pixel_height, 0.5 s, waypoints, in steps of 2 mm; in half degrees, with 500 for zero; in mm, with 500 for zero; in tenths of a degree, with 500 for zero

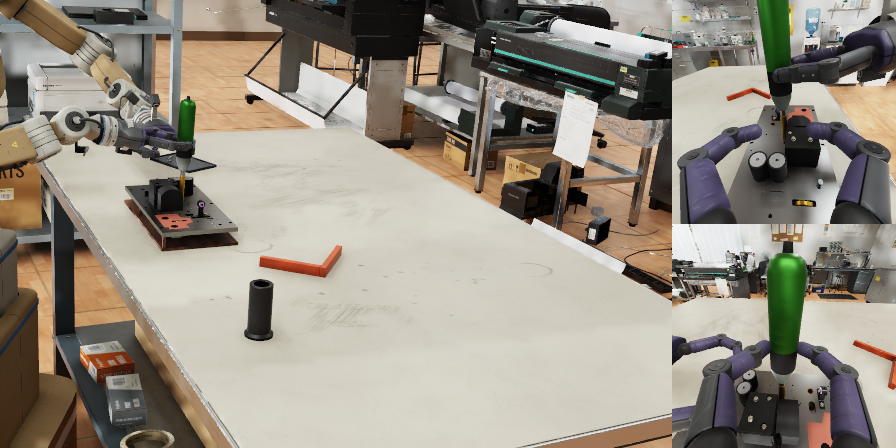R -279 517 1936, 85 19 48, 49 3 -87, 27, tips 0 -22 145, 0 21 146. L -307 563 1993, 48 18 -86, -87 -1 -49, 47, tips 0 32 130, 0 -31 131. Base. Camera 1457, 3 33 94, 100 -8 0

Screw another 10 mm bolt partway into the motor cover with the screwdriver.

R181144467500500501486t500527488i500460478 L171154447500500500499t500500500i500500500 B500500500
